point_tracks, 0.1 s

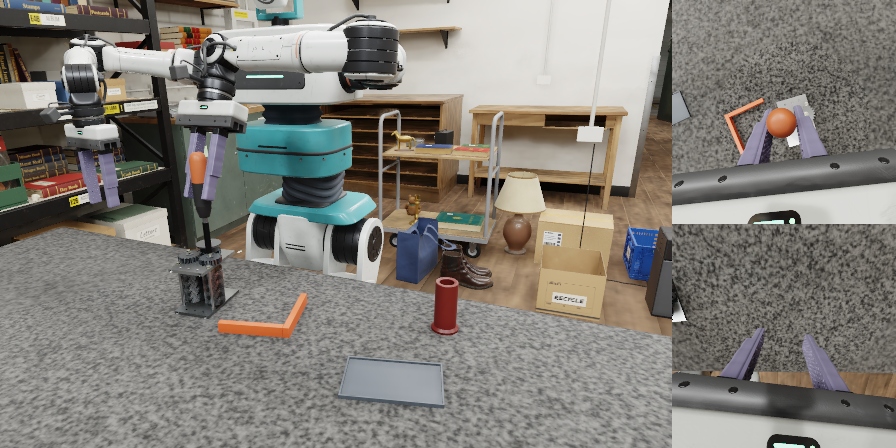R -522 -56 1063, 3 95 32, -83 -16 53, 60. L -249 -57 864, -15 99 -3, -89 -12 44, 31. Base. Camera 451, -3 -95 -32
0: (92.8, 145.0, 1.025)
1: (113.3, 200.6, 1.042)
2: (92.9, 196.0, 1.084)
10: (209.1, 127.3, 0.868)
11: (188.2, 190.4, 0.875)
12: (209.5, 193.0, 0.853)
base: (0.000, 0.000, 0.000)

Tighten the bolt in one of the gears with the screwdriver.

0: (92.7, 145.0, 1.024)
1: (113.2, 200.7, 1.042)
2: (92.8, 196.1, 1.084)
10: (209.5, 129.9, 0.869)
11: (195.3, 193.9, 0.870)
12: (203.6, 194.9, 0.861)
